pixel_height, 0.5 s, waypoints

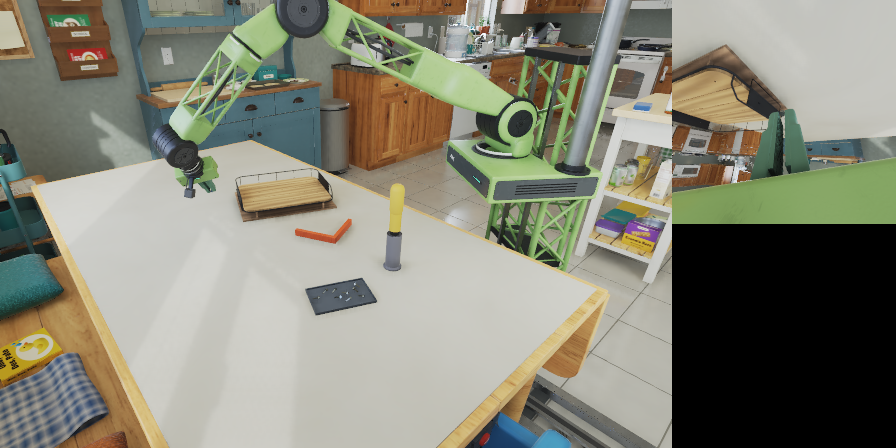R -391 498 1181, 11 78 61, -97 22 -10, 6. Base. Camera 600, 0 47 89, 100 1 0

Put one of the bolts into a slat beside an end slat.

R222184106465519491494 B500500500
